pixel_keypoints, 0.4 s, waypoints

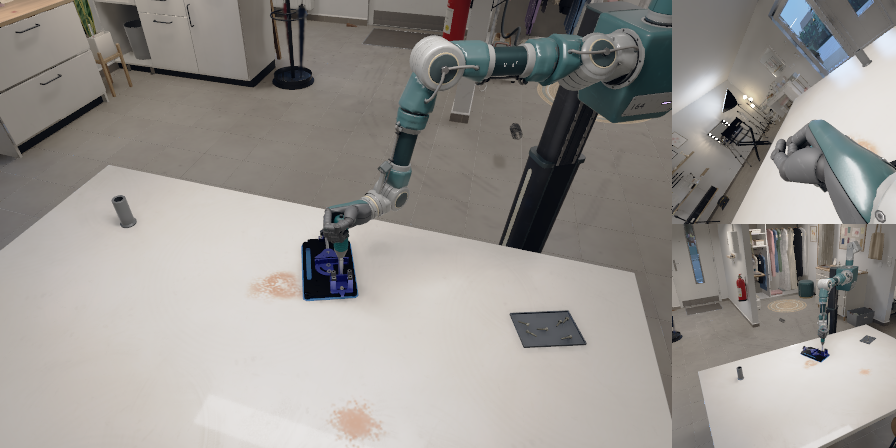R -6 37 962, -21 71 -67, -98 -15 16, 0, tips 35 65 102, 20 40 66, 5 37 68, -9 30 66, -21 28 65. Base. Camera 886, 0 -75 -66

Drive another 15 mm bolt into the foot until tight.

R507470504501525504492523504t499501499i499506491m501505487r498510485l499513483 B500500499
